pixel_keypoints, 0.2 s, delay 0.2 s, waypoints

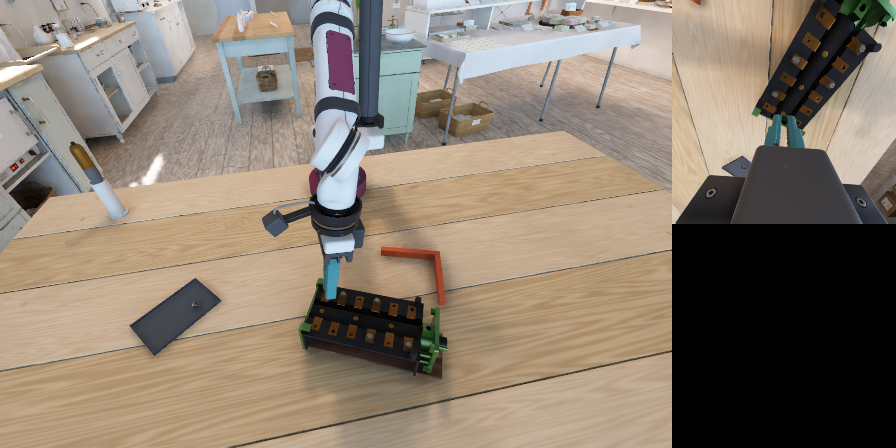R -10 105 505, -6 78 63, 20 62 -75, 8. Camera 539, -4 -75 -66

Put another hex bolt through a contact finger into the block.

R519515494519585497523599510
